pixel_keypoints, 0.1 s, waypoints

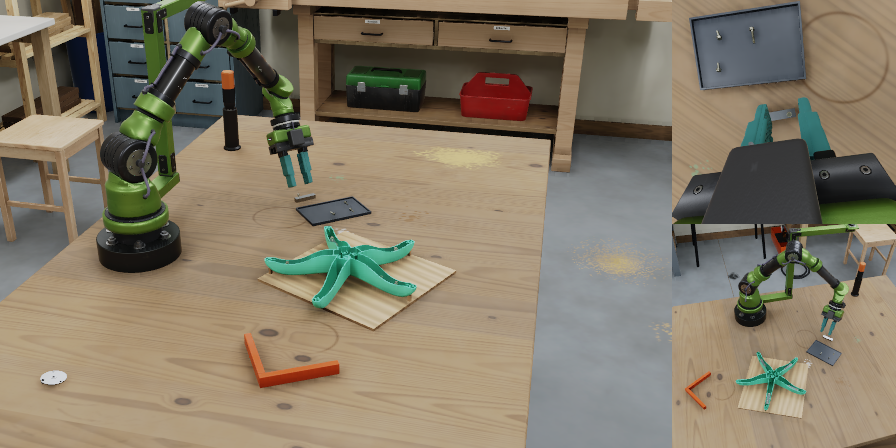R -86 -102 1946, 23 97 3, -87 22 -45, 32. Camera 809, -1 -90 -44

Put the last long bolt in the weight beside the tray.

R462361480481433494458441492
